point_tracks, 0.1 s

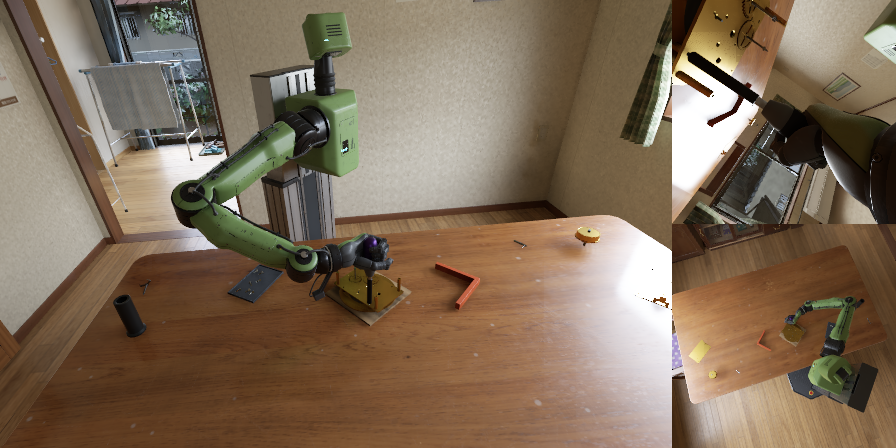R 141 82 827, 96 15 -25, 29 -47 84, 0, tips 35 63 103, 20 36 70, 6 35 69, -9 32 63. Base. Camera 1440, -6 -86 -51
0: (345.6, 249.3, 0.856)
1: (394.2, 260.1, 0.819)
2: (395.4, 255.4, 0.835)
3: (0.035, 0.063, 0.103)
4: (0.020, 0.036, 0.070)
5: (0.006, 0.035, 0.069)
6: (-0.009, 0.032, 0.063)
base: (0.000, 0.000, 0.000)

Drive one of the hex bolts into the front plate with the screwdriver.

0: (345.2, 249.9, 0.858)
1: (393.8, 260.2, 0.819)
2: (395.0, 255.5, 0.836)
3: (0.034, 0.065, 0.102)
4: (0.021, 0.046, 0.056)
5: (0.005, 0.043, 0.058)
6: (-0.010, 0.043, 0.053)
